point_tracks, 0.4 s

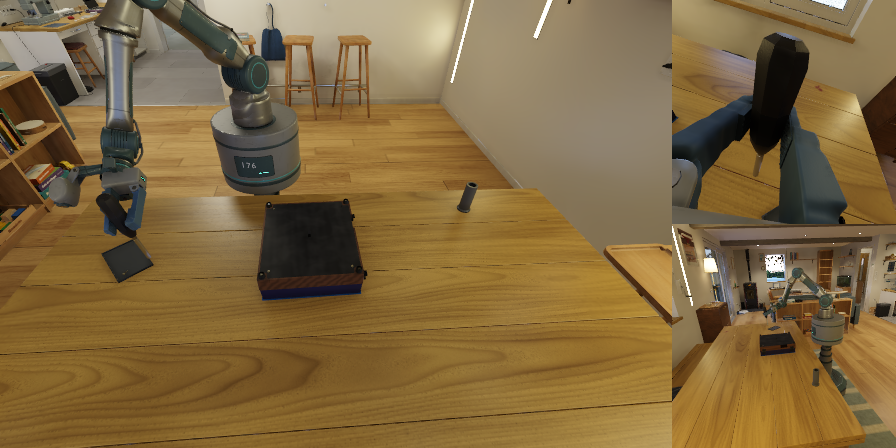R -508 10 700, 22 89 -40, -98 18 -13, 31. Base. Camera 1467, 2 -75 -67
0: (116.0, 183.2, 0.749)
1: (124.2, 225.3, 0.704)
2: (100.0, 229.3, 0.697)
base: (0.000, 0.000, 0.000)

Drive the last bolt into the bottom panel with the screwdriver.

0: (99.3, 193.2, 0.759)
1: (90.9, 240.3, 0.723)
2: (82.9, 240.4, 0.725)
